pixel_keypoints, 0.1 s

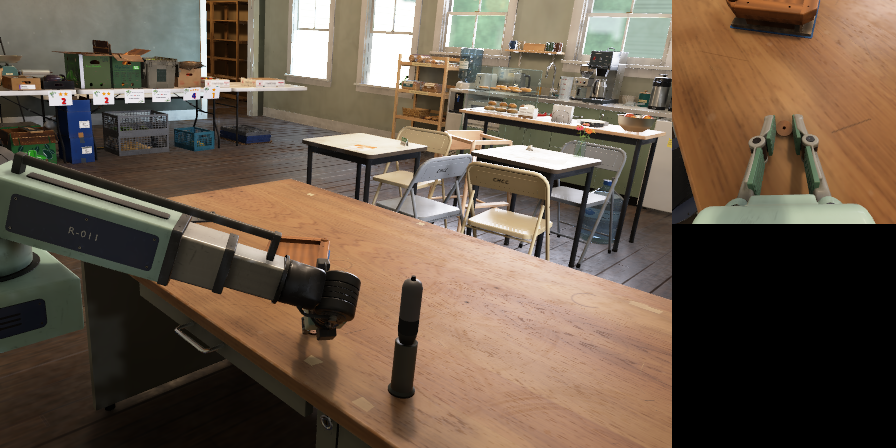R -45 211 1153, -21 39 90, 97 -1 23, 21. Base. Camera 578, 6 -95 -31

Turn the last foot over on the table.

R487599516470647501486646499
